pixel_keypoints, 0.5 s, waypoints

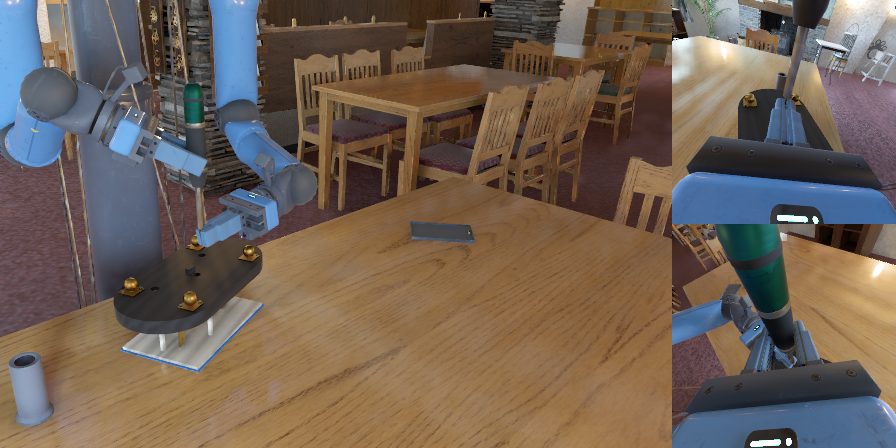R -215 -97 938, 86 39 34, 19 38 -91, 30. L -212 19 995, -63 42 -66, -78 -27 57, 2. Base. Camera 573, 3 -92 -38

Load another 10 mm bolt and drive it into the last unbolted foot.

R286361503361409489360415517 L422471499367512498374515500 B500500500
